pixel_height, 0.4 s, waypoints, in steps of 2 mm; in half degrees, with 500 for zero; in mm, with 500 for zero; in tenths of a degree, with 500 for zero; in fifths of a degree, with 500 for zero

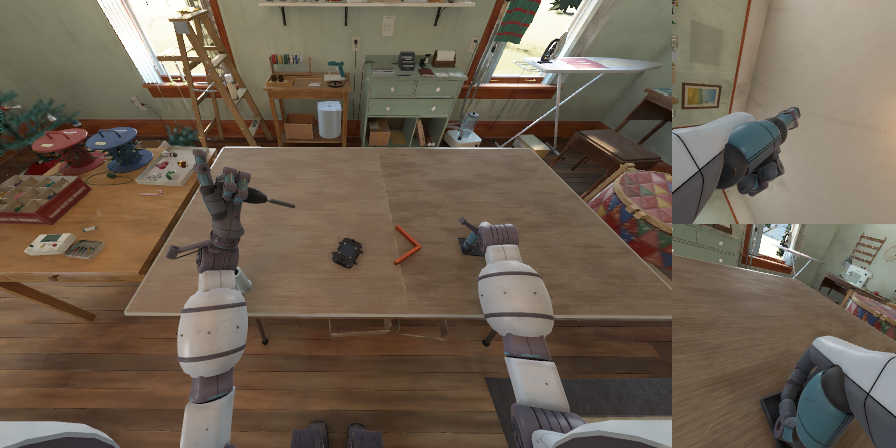R 523 731 512, -10 98 18, 78 -4 62, 0, tips 25 51 132, 28 67 134, 9 55 83. L -180 275 335, 64 -71 -29, 4 41 -91, 0, tips 87 -116 98, 31 -47 93, 7 -45 86. Base. Head 0 50. Camera 1492, 0 77 64, 100 0 0

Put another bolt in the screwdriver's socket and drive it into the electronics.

R467242383499501499500t500501500i500499500m500500500 L241180609500501502500t496498500i501500495m500498496 B500500500 E500501
